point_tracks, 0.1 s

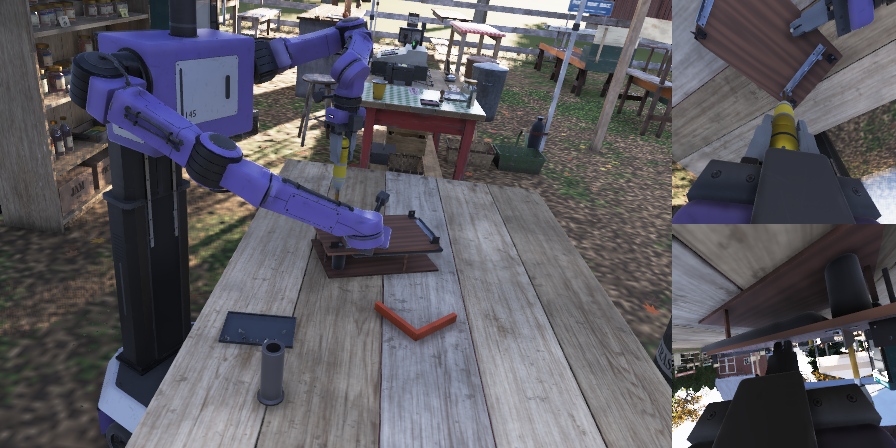R 93 37 1277, 16 12 98, -96 -19 18, 2. L 14 -173 1293, -9 89 45, -73 24 -64, 34. Base. Camera 685, 10 -89 -45
0: (367.5, 232.8, 1.160)
1: (376.4, 238.6, 1.275)
2: (368.0, 236.9, 1.279)
10: (345.5, 108.1, 1.240)
11: (332.8, 156.6, 1.276)
12: (348.1, 153.3, 1.311)
base: (0.000, 0.000, 0.000)

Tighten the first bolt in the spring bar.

0: (367.6, 233.1, 1.161)
1: (376.1, 238.8, 1.276)
2: (368.3, 237.3, 1.280)
10: (345.6, 108.6, 1.240)
11: (337.8, 156.0, 1.288)
12: (343.6, 154.7, 1.301)
